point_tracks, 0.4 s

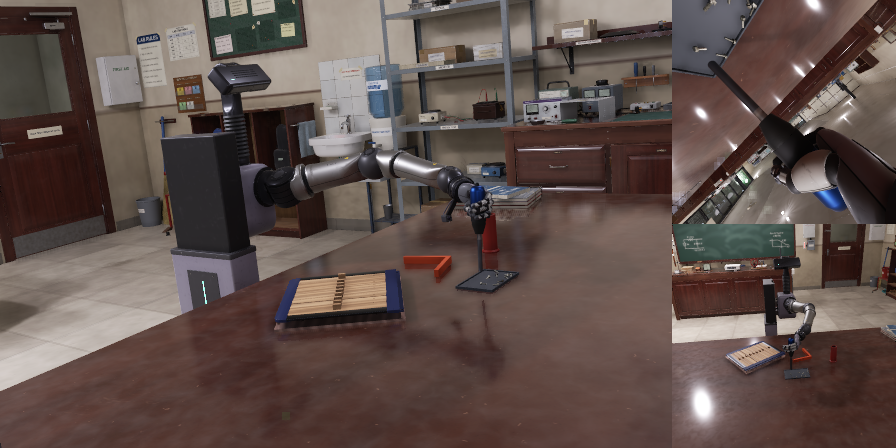R 312 -21 1632, -39 39 -83, 92 10 -38, 0, tips 13 40 102, 18 49 103, 3 36 103, -10 41 100. Base. Camera 526, -11 -97 -20
0: (483.2, 195.0, 1.732)
1: (467.6, 213.4, 1.636)
2: (476.3, 214.2, 1.628)
3: (0.013, 0.040, 0.102)
4: (0.018, 0.049, 0.103)
5: (0.003, 0.036, 0.103)
6: (-0.010, 0.041, 0.100)
base: (0.000, 0.000, 0.000)

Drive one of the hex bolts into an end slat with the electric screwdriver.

0: (484.8, 202.7, 1.739)
1: (470.5, 222.2, 1.642)
2: (479.3, 222.8, 1.634)
3: (0.010, 0.048, 0.099)
4: (0.017, 0.044, 0.101)
5: (0.004, 0.034, 0.101)
